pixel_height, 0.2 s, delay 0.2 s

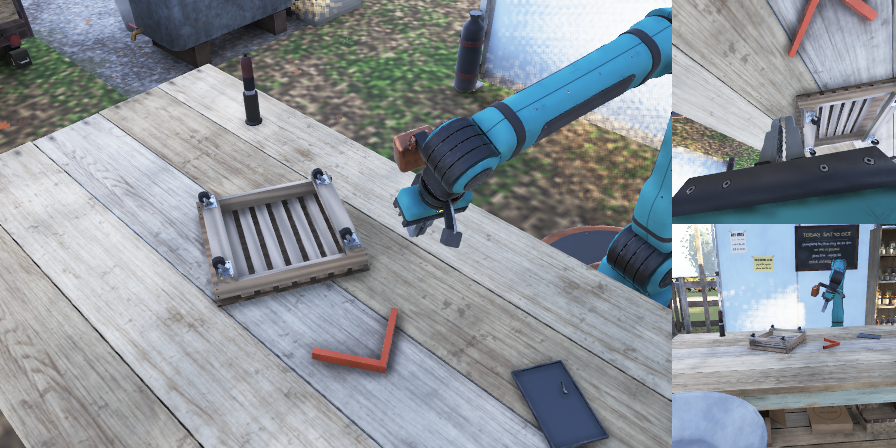R 129 693 736, -16 93 33, -93 -3 -37, 6. Base. Camera 889, -1 68 73, 100 1 0

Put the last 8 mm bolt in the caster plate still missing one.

R352218193484502494494 B500500500
